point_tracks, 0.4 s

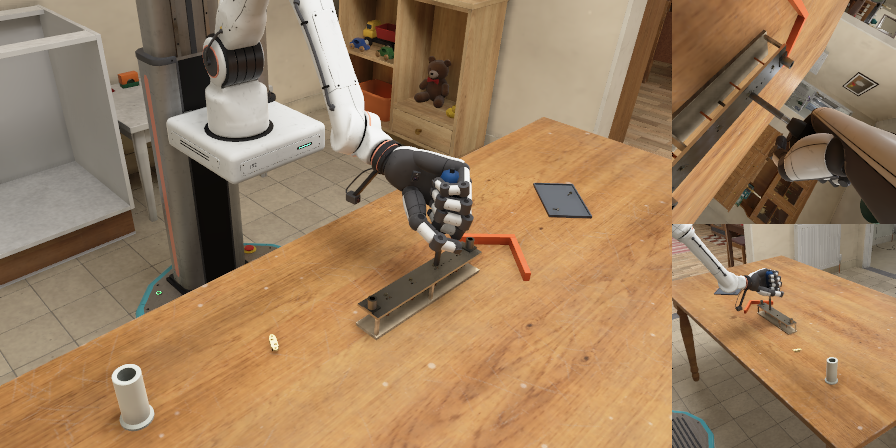R 185 31 972, 9 68 -73, 98 9 20, 0, tips 49 92 145, 29 59 90, 8 56 92, -14 51 84, -32 49 80. Base. Camera 717, 1 -84 -55
0: (433.6, 194.4, 1.059)
1: (443.3, 241.7, 0.970)
2: (454.9, 242.7, 0.974)
3: (0.049, 0.092, 0.145)
4: (0.029, 0.059, 0.090)
5: (0.008, 0.056, 0.092)
6: (-0.014, 0.051, 0.084)
7: (-0.032, 0.049, 0.080)
base: (0.000, 0.000, 0.000)

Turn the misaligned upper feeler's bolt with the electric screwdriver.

0: (429.0, 195.6, 1.054)
1: (459.7, 241.8, 0.971)
2: (469.5, 240.7, 0.979)
3: (0.049, 0.093, 0.145)
4: (0.029, 0.060, 0.087)
5: (0.007, 0.066, 0.086)
6: (-0.016, 0.062, 0.081)
7: (-0.031, 0.056, 0.071)
